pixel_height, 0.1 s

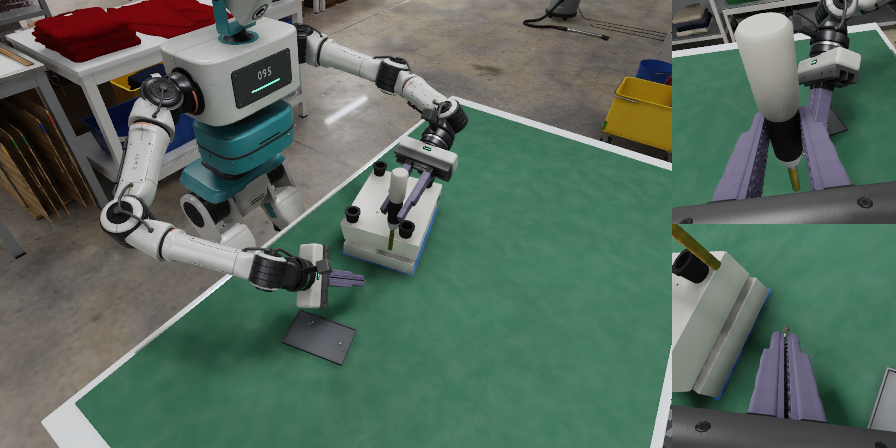R 50 750 606, 68 61 41, -4 59 -81, 2. L 123 577 654, -53 46 -72, -81 0 59, 29. Base. Camera 840, 0 68 73, 100 0 0

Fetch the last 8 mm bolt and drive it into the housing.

R366275095484488473498 L394219254500495500471 B500500500
